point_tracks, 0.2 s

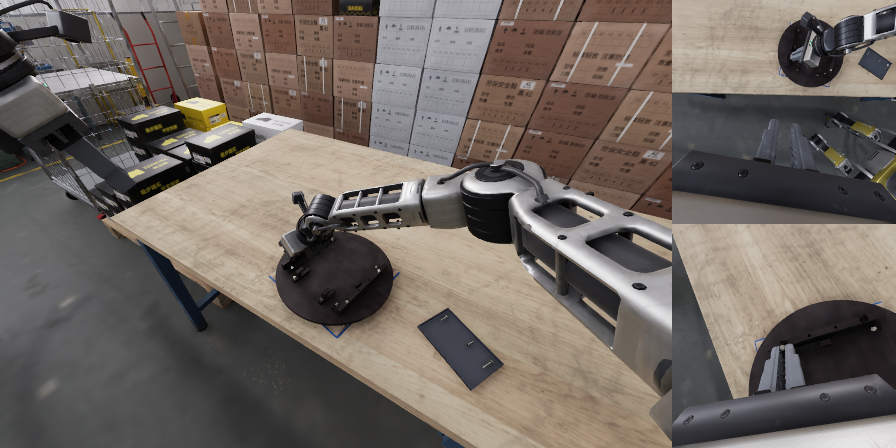R -103 72 672, -38 43 82, 73 -40 55, 6. L -279 -60 338, 22 56 79, 73 44 -52, 17. Base. Head -13 40. Camera 566, 0 -77 -64
0: (308.6, 232.2, 0.574)
1: (290.2, 253.5, 0.665)
2: (298.6, 248.8, 0.679)
10: (1.8, 83.9, 0.242)
11: (121.3, 181.4, 0.328)
12: (112.5, 171.4, 0.347)
base: (0.000, 0.000, 0.000)
head: (-0.225, 0.698)

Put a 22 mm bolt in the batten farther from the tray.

0: (308.8, 233.6, 0.576)
1: (291.2, 253.8, 0.669)
2: (297.6, 250.1, 0.680)
10: (2.0, 83.3, 0.242)
11: (121.6, 181.0, 0.328)
12: (112.8, 171.0, 0.347)
